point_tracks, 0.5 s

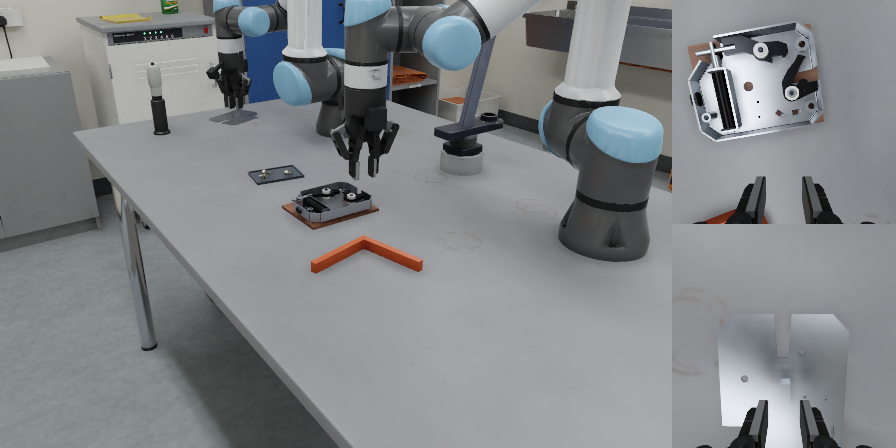R -311 -380 1814, 2 90 43, -83 -23 51, 25. L 52 -110 1095, 0 90 44, 92 -18 36, 28. Camera 498, -1 -90 -44
0: (230.5, 60.2, 1.763)
1: (239.5, 100.8, 1.803)
2: (228.8, 99.0, 1.826)
10: (364.2, 100.5, 1.042)
11: (374.4, 162.4, 1.104)
12: (351.0, 166.0, 1.086)

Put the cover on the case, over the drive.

0: (231.2, 67.3, 1.771)
1: (240.2, 107.6, 1.812)
2: (229.5, 105.6, 1.835)
10: (384.9, 91.0, 0.942)
11: (396.8, 159.5, 1.004)
12: (368.8, 164.1, 0.985)
